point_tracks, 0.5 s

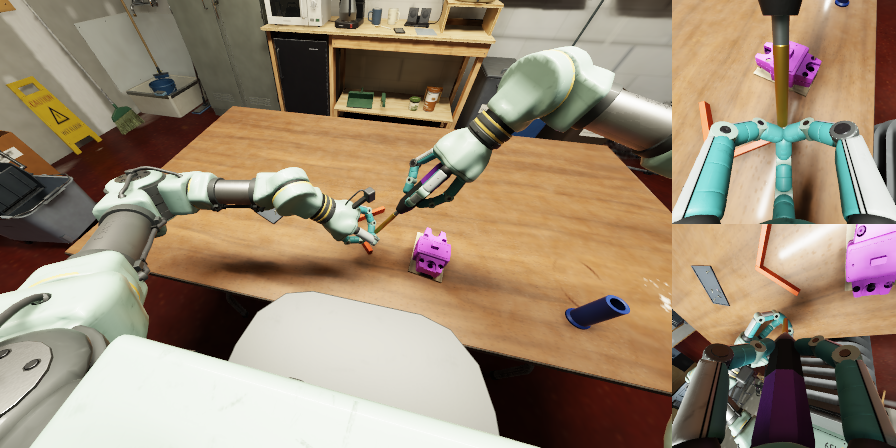R 160 -55 461, -50 56 66, 33 83 -45, 26, tips 0 -20 144, 17 12 144, -19 12 144. L 92 30 554, 74 38 56, 40 42 -81, 0, tips 0 7 132, 6 -5 132, -7 -4 132. Base. Camera 556, 0 -63 -78
0: (463.9, 151.1, 0.382)
1: (407.2, 187.6, 0.472)
2: (418.2, 205.0, 0.451)
3: (0.000, -0.020, 0.144)
4: (0.017, 0.012, 0.144)
5: (-0.019, 0.012, 0.144)
10: (336.3, 216.1, 0.487)
11: (374.2, 237.1, 0.546)
12: (369.9, 233.3, 0.562)
13: (0.000, 0.007, 0.132)
14: (0.006, -0.005, 0.132)
15: (-0.007, -0.004, 0.132)
base: (0.000, 0.000, 0.000)

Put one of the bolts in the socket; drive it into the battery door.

0: (465.3, 149.4, 0.379)
1: (409.9, 189.0, 0.466)
2: (417.1, 200.8, 0.451)
3: (-0.002, -0.006, 0.137)
4: (-0.013, 0.003, 0.125)
5: (0.015, -0.004, 0.119)
10: (336.5, 215.8, 0.486)
11: (374.4, 236.9, 0.545)
12: (370.1, 233.1, 0.561)
13: (0.000, 0.003, 0.129)
14: (0.001, 0.000, 0.127)
15: (0.000, 0.000, 0.127)
